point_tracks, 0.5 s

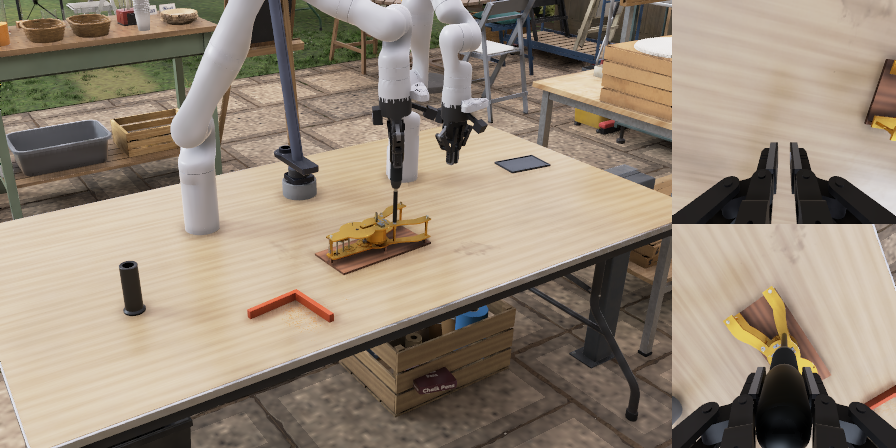R 144 -164 1765, 6 89 44, 2 44 -90, 34. L 312 -185 1991, 1 90 43, -73 30 -61, 11. Camera 876, -1 -90 -44
0: (394.2, 105.1, 1.711)
1: (394.6, 149.9, 1.789)
2: (396.8, 158.0, 1.741)
10: (454.6, 110.3, 1.940)
11: (448.0, 155.1, 1.982)
12: (455.4, 152.3, 2.001)

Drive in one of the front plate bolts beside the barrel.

0: (393.8, 108.5, 1.715)
1: (394.7, 153.8, 1.788)
2: (396.5, 160.5, 1.749)
